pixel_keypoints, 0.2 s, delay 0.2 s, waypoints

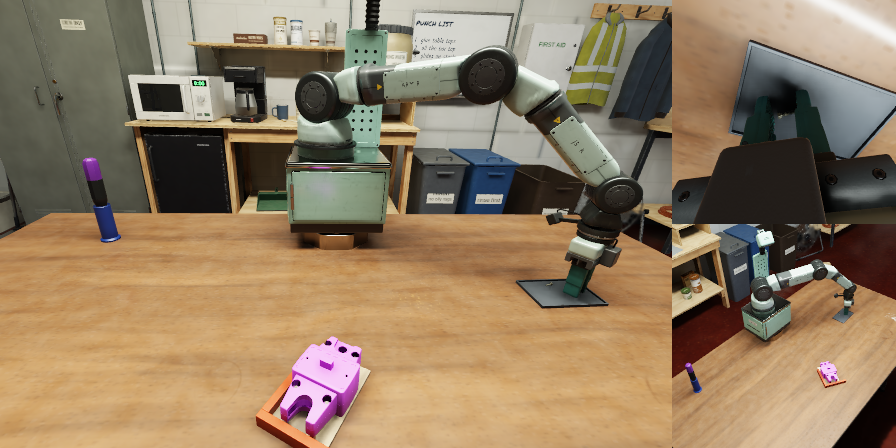R 526 140 728, -2 91 41, -82 22 -54, 23. Camera 1187, 3 -91 -41

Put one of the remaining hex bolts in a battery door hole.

R755514497746585490727589506
